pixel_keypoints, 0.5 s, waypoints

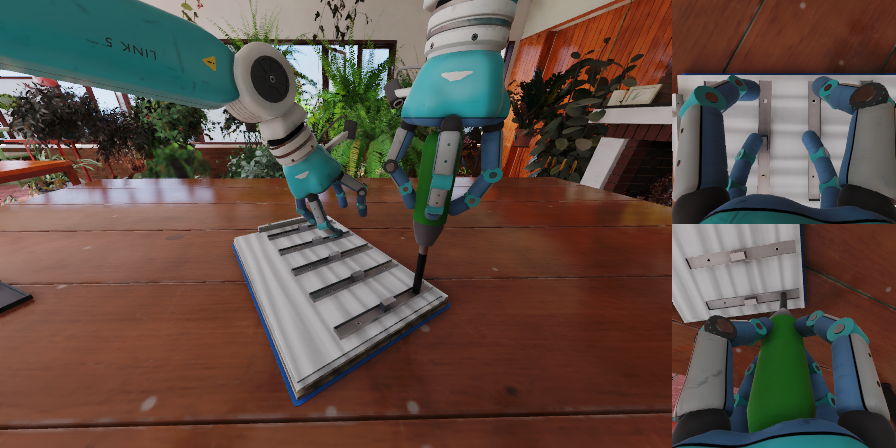R 104 -24 240, 0 90 43, 93 15 -33, 26, tips 0 -20 122, 20 0 122, 0 19 122, -21 0 122. L 6 -13 382, 45 65 61, 88 -22 -42, 64, tips 0 39 123, 35 0 123, 0 -38 123, -34 0 123. Base. Head -24 25. Camera 221, 0 -91 -42

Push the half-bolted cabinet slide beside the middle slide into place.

R622267503580465492612469512t501531479i460495466m502462470r539495468 L473412533525489540492501516t500490500i491500500m500511500r509500500 B500500500 E499500
